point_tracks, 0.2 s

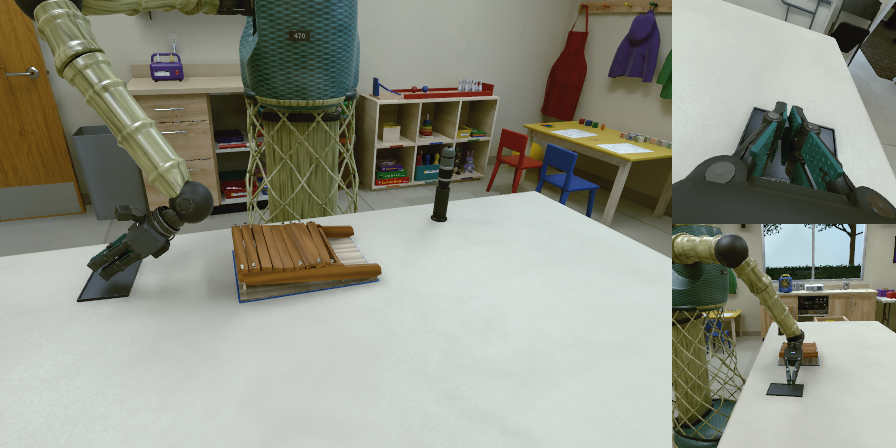R -484 88 850, -82 57 8, -22 -44 87, 6. Base. Camera 517, 2 -89 -45
0: (148.4, 232.3, 0.841)
1: (101.9, 268.3, 0.839)
2: (105.3, 261.7, 0.862)
base: (0.000, 0.000, 0.000)

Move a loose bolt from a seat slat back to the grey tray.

0: (148.5, 234.5, 0.842)
1: (102.4, 269.6, 0.843)
2: (105.1, 264.5, 0.861)
